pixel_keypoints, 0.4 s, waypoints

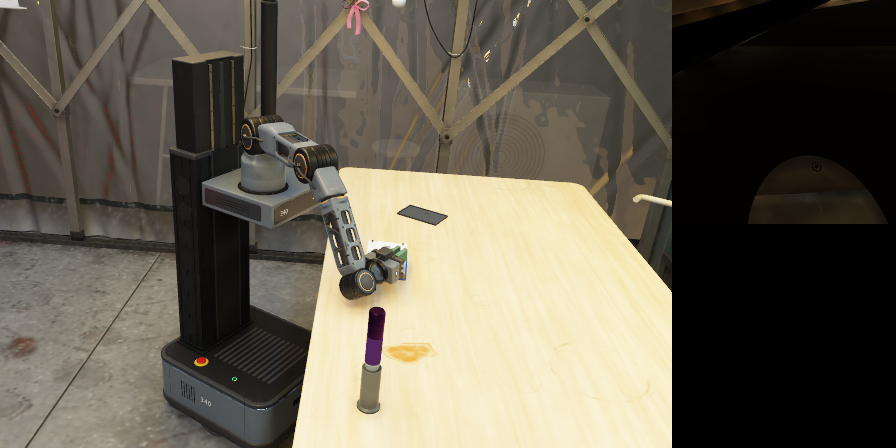R 175 83 1722, 64 -37 67, -77 -30 57, 11. Base. Camera 1613, 5 -91 -41

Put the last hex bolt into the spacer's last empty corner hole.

R537562496569538495557530497
